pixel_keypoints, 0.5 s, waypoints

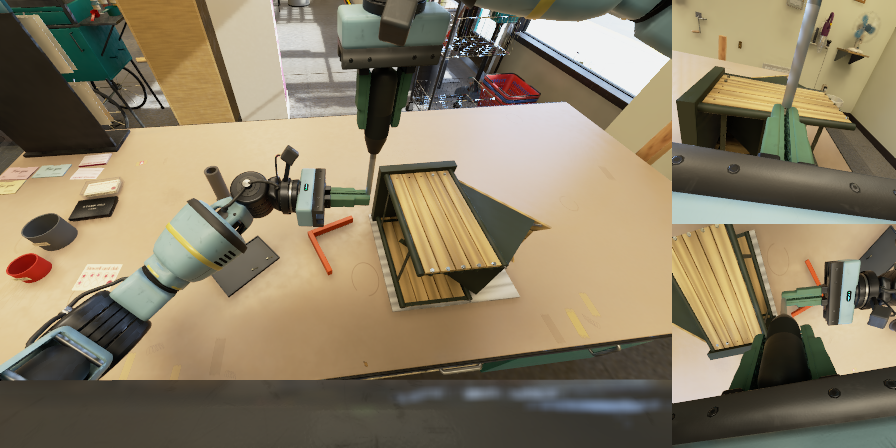R 60 -151 365, 0 61 79, -99 9 -7, 36. L 52 -50 494, 100 2 0, -2 79 -61, 3. Base. Head 0 52. Camera 575, 0 -62 -79

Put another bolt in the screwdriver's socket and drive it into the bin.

R556183507556341504525343506 L463460507526472496526451514 B500500500
